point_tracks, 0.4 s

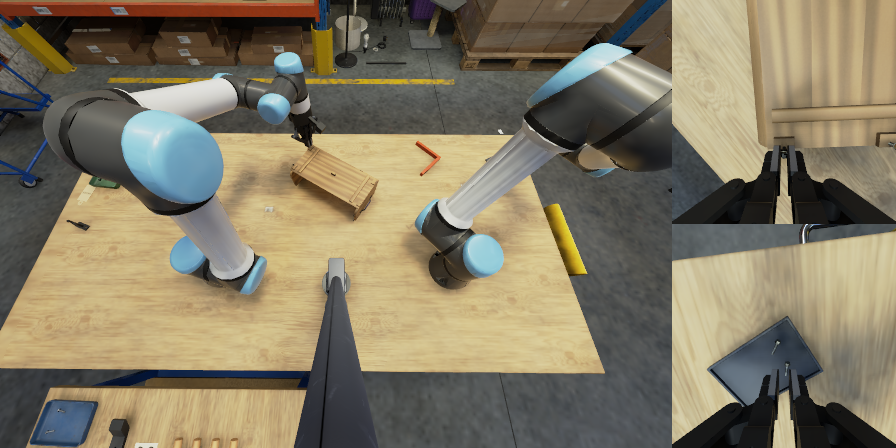R 746 -260 952, -4 37 93, -12 92 -37, 10. L -109 -325 876, 9 42 90, -58 75 -30, 6. Camera 839, 0 -38 -93
0: (535.3, 142.0, 0.840)
1: (510.1, 159.0, 0.957)
2: (511.2, 164.7, 0.946)
10: (300.2, 113.3, 0.768)
11: (305.1, 142.0, 0.872)
12: (309.2, 137.7, 0.880)

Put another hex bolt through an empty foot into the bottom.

0: (535.3, 141.9, 0.840)
1: (510.1, 159.0, 0.957)
2: (511.3, 164.7, 0.946)
10: (300.3, 113.9, 0.770)
11: (305.6, 141.9, 0.876)
12: (308.8, 138.6, 0.882)
